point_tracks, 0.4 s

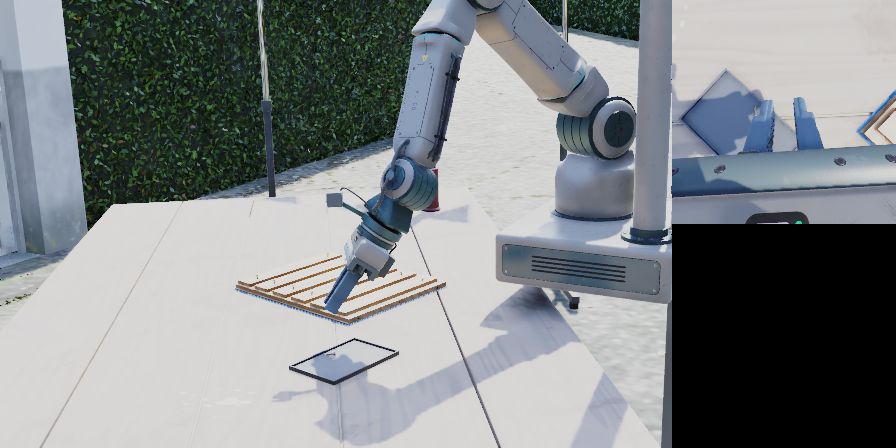R -4 124 1507, -53 83 19, -5 -25 97, 18. Base. Camera 574, -4 -97 -25
0: (372.5, 238.7, 1.484)
1: (332.8, 305.1, 1.488)
2: (331.6, 297.1, 1.525)
base: (0.000, 0.000, 0.000)

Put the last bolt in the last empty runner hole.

0: (391.6, 273.8, 1.461)
1: (336.8, 330.8, 1.455)
2: (334.4, 322.2, 1.492)
